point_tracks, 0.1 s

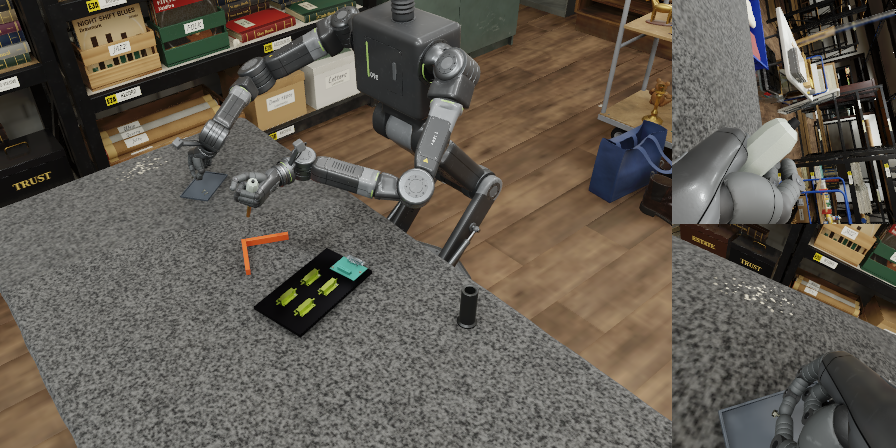R -439 -141 2029, -14 85 51, -47 -51 72, 0, tips 18 41 105, 20 53 107, 6 45 63, -10 43 56, -22 42 51. L -273 -96 1608, -98 -10 -19, -1 -87 50, 0, tips 34 -65 102, 20 -41 64, 5 -39 65, -9 -35 60, -22 -33 58. Base. Camera 1155, -5 -79 -61
0: (196.2, 143.0, 1.968)
1: (196.1, 179.5, 2.021)
2: (194.1, 176.6, 2.036)
3: (0.018, 0.041, 0.105)
4: (0.020, 0.053, 0.107)
5: (0.006, 0.045, 0.063)
6: (-0.010, 0.043, 0.056)
7: (-0.022, 0.042, 0.051)
10: (273.2, 189.7, 1.631)
11: (225.4, 181.1, 1.613)
12: (224.8, 187.8, 1.603)
13: (0.034, -0.065, 0.102)
14: (0.020, -0.041, 0.064)
15: (0.005, -0.039, 0.065)
16: (-0.009, -0.035, 0.060)
17: (-0.022, -0.033, 0.058)
base: (0.000, 0.000, 0.000)

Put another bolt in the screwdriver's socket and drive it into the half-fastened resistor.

0: (199.4, 142.0, 1.972)
1: (199.3, 179.7, 2.015)
2: (196.6, 177.4, 2.029)
3: (0.020, 0.053, 0.098)
4: (0.021, 0.043, 0.100)
5: (0.007, 0.045, 0.063)
6: (-0.010, 0.044, 0.056)
7: (-0.021, 0.042, 0.051)
10: (273.2, 189.3, 1.631)
11: (225.4, 180.8, 1.613)
12: (224.9, 187.5, 1.603)
14: (0.021, -0.047, 0.057)
15: (0.005, -0.047, 0.060)
16: (-0.010, -0.043, 0.055)
17: (-0.022, -0.039, 0.050)
